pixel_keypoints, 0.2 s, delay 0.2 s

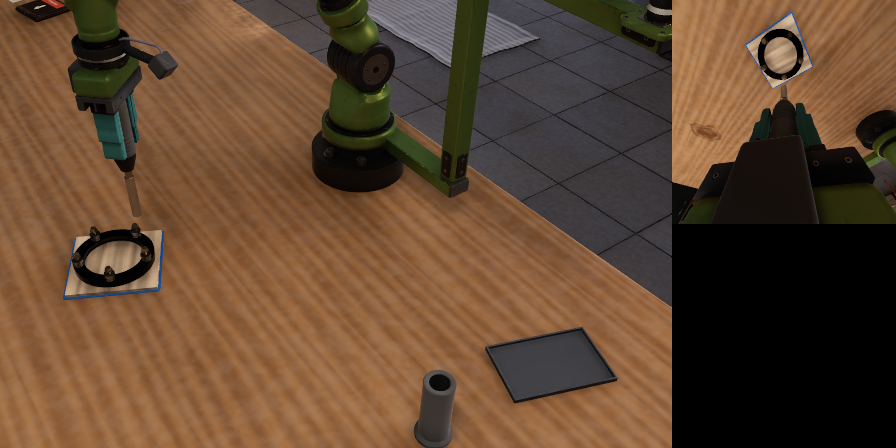R -293 -112 1037, -1 78 63, 18 -62 77, 34. Camera 802, 0 -78 -63

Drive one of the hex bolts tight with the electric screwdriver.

R271261504284386516290375491
